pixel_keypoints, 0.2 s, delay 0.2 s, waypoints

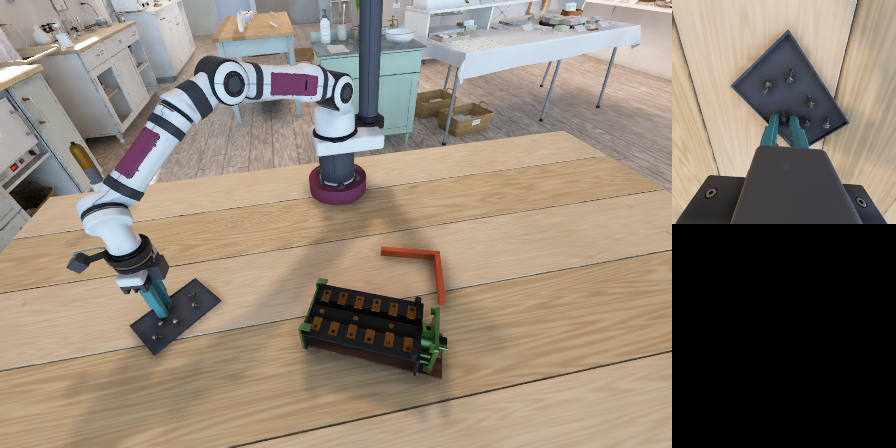R -351 168 623, -1 75 66, 13 66 -74, 16. Camera 539, -4 -75 -66

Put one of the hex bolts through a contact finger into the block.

R304563501330615492327627510
